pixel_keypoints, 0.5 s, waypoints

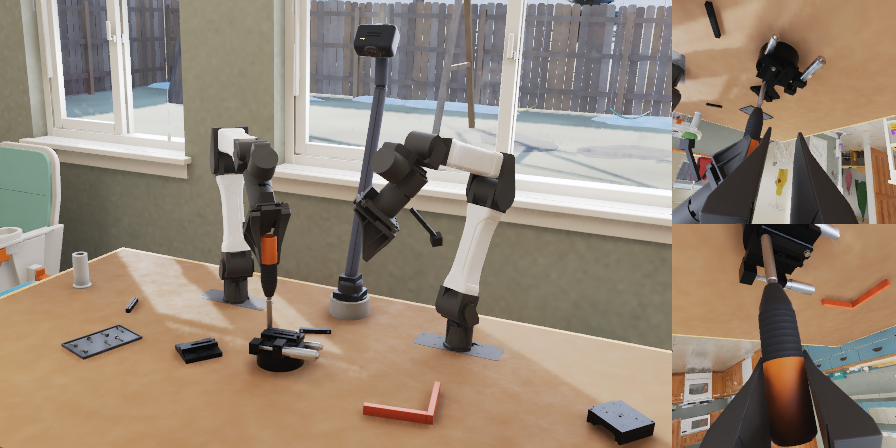R -143 76 1530, 23 87 -44, 94 -8 33, 36. L 66 62 1470, -67 71 23, -3 29 -96, 24. Camera 728, 2 -96 -28

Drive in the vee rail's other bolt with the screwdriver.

R422480500421554501443551499 L571481500531549500531538500
